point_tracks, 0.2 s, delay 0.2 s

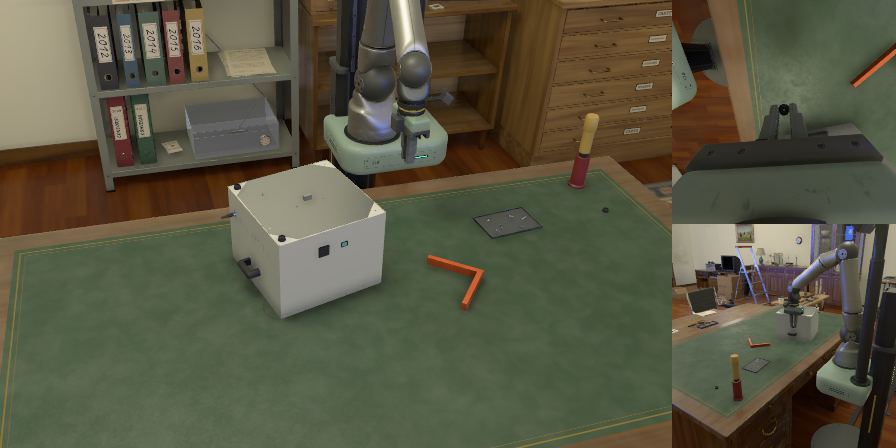R 174 -164 1788, -1 82 58, 36 54 -76, 15. Base. Camera 1065, 2 -82 -57
0: (410.4, 110.1, 1.719)
1: (403.7, 151.7, 1.802)
2: (410.0, 158.4, 1.775)
base: (0.000, 0.000, 0.000)

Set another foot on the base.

0: (378.0, 100.6, 1.669)
1: (373.5, 145.2, 1.746)
2: (377.0, 149.2, 1.730)
